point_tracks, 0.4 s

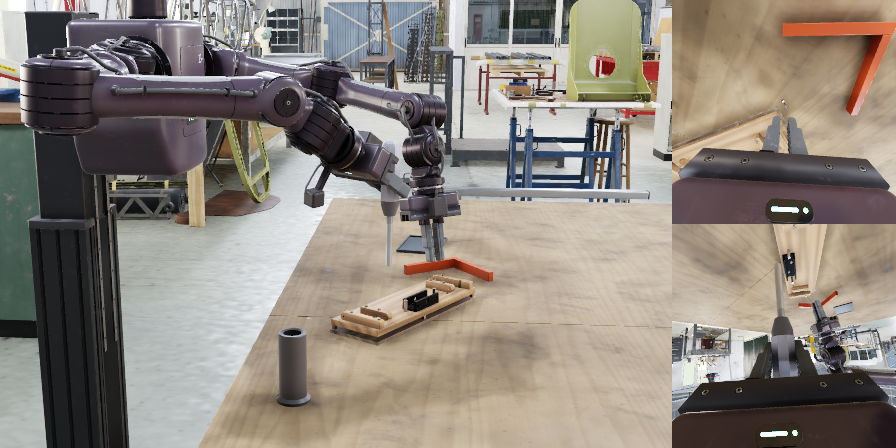R 92 -57 1378, 60 40 69, -70 -16 70, 29. L 195 61 1692, 11 99 4, 92 -12 36, 10. Base. Camera 1265, 0 -97 -22
0: (348.2, 153.4, 1.295)
1: (403.9, 189.4, 1.361)
2: (381.1, 185.4, 1.395)
10: (427.4, 193.6, 1.687)
11: (440.6, 253.1, 1.697)
12: (427.1, 255.1, 1.687)
base: (0.000, 0.000, 0.000)

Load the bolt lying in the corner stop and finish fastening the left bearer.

0: (348.1, 153.1, 1.295)
1: (397.0, 187.7, 1.371)
2: (387.7, 186.1, 1.385)
10: (439.1, 201.4, 1.665)
11: (443.6, 259.4, 1.705)
12: (432.4, 263.3, 1.675)
